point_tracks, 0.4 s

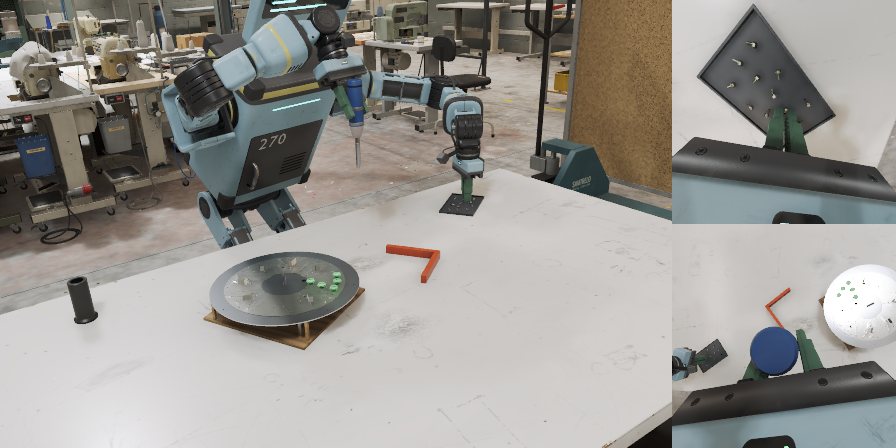R 46 -255 1351, 39 92 -1, -74 30 -60, 34. L 379 -78 1735, 6 92 39, -20 -37 91, 5. Base. Camera 645, -6 -92 -39
0: (335.0, 61.0, 1.352)
1: (364.0, 107.7, 1.367)
2: (346.8, 112.3, 1.334)
10: (466.6, 156.3, 1.689)
11: (463.9, 194.8, 1.746)
12: (467.4, 197.6, 1.724)
base: (0.000, 0.000, 0.000)

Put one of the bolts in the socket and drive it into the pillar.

0: (334.9, 60.6, 1.352)
1: (358.5, 108.7, 1.357)
2: (352.2, 110.3, 1.345)
10: (465.9, 156.3, 1.690)
11: (463.0, 194.6, 1.748)
12: (466.8, 197.7, 1.723)
